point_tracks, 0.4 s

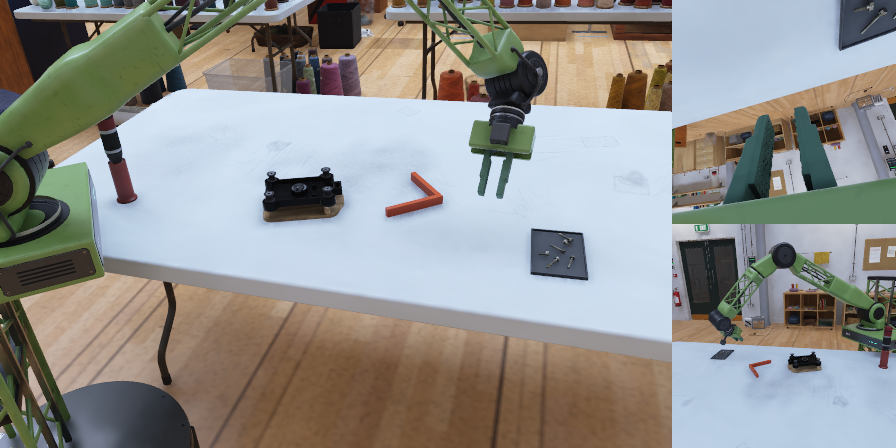R 282 -49 1091, -26 95 -18, 91 17 -38, 22. Base. Camera 653, -7 -85 -52
0: (501.9, 135.8, 1.113)
1: (477.0, 194.4, 1.100)
2: (500.3, 197.9, 1.083)
base: (0.000, 0.000, 0.000)

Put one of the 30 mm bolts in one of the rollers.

0: (556.4, 158.2, 1.088)
1: (526.7, 216.2, 1.075)
2: (550.8, 221.5, 1.056)
